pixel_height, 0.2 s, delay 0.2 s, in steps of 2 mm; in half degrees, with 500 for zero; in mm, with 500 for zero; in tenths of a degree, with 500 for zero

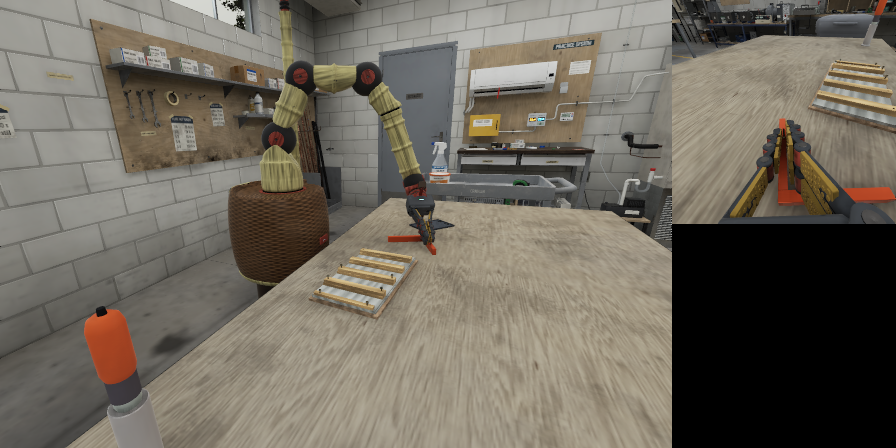R 292 341 934, -2 50 -87, -100 0 2, 6. Base. Camera 1141, -1 29 96, 100 3 0

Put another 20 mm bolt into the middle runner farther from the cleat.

R419227418521505499499 B500500500
